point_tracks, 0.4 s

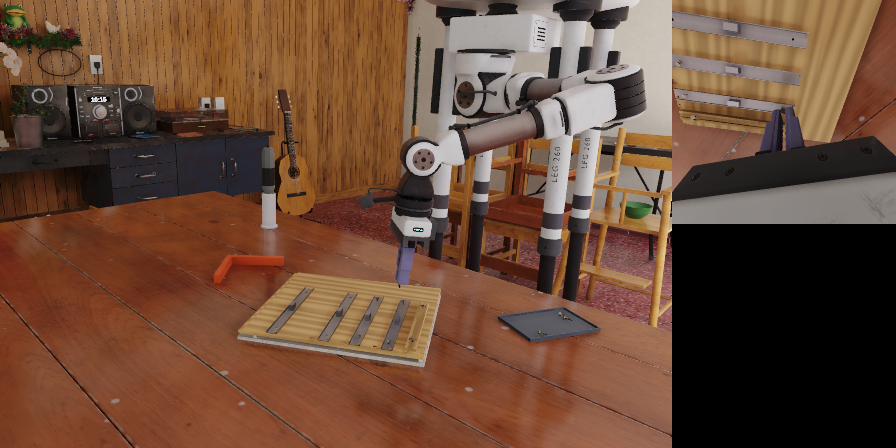R 123 97 1025, -11 96 26, -10 -27 96, 6. Base. Camera 439, 2 -96 -27
0: (410.8, 212.8, 0.994)
1: (402.9, 278.0, 1.013)
2: (399.8, 272.9, 1.038)
base: (0.000, 0.000, 0.000)

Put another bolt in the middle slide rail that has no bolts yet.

0: (385.3, 220.1, 1.005)
1: (357.9, 277.6, 1.033)
2: (360.2, 273.3, 1.055)
